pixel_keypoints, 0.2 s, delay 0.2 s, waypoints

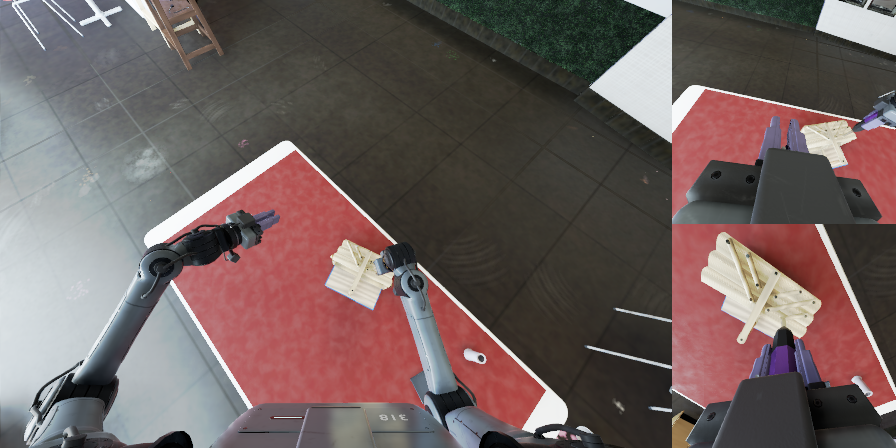R 176 164 820, 0 35 94, 96 -26 10, 31. L -190 -21 675, 60 -37 71, 71 66 -25, 13. Base. Head 0 69. Camera 1125, 0 -36 -93

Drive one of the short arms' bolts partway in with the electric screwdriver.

R555556500541568500552563499 L400512501 B500500500 E501500
